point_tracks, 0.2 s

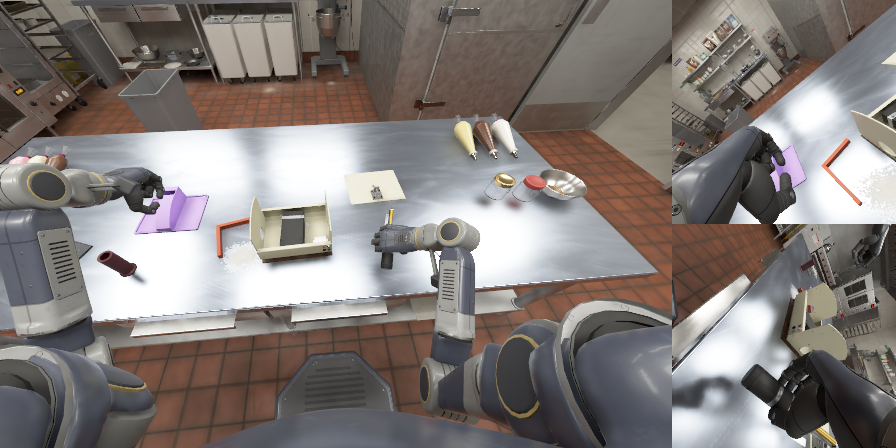R 161 76 693, 5 22 97, -99 -9 7, 29, tips 16 23 124, 22 68 125, 4 68 125, -12 65 122, -27 64 109. L -430 -51 547, -1 48 88, 7 88 -47, 3, tips 18 -34 106, 18 -60 108, 6 -44 74, -10 -40 66, -21 -39 60. Base. Camera 673, 0 -59 -80
0: (395.3, 242.1, 0.576)
1: (395.1, 248.3, 0.691)
2: (378.9, 246.7, 0.694)
3: (0.016, 0.023, 0.124)
4: (0.022, 0.068, 0.125)
5: (0.004, 0.068, 0.125)
6: (-0.012, 0.065, 0.122)
7: (-0.027, 0.064, 0.109)
10: (117.5, 167.9, 0.442)
11: (157.4, 206.0, 0.542)
12: (160.3, 198.0, 0.553)
13: (0.018, -0.034, 0.106)
14: (0.018, -0.060, 0.108)
15: (0.006, -0.044, 0.074)
16: (-0.010, -0.040, 0.066)
17: (-0.021, -0.039, 0.060)
base: (0.000, 0.000, 0.000)

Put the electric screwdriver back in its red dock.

0: (395.4, 242.3, 0.576)
1: (392.8, 248.2, 0.692)
2: (381.4, 247.1, 0.694)
3: (0.015, 0.054, 0.113)
4: (0.021, 0.051, 0.120)
5: (0.005, 0.058, 0.121)
6: (-0.012, 0.061, 0.121)
10: (117.5, 168.0, 0.442)
11: (157.3, 206.0, 0.542)
12: (160.2, 198.1, 0.553)
14: (0.018, -0.059, 0.108)
15: (0.006, -0.044, 0.073)
16: (-0.010, -0.041, 0.065)
17: (-0.021, -0.039, 0.059)
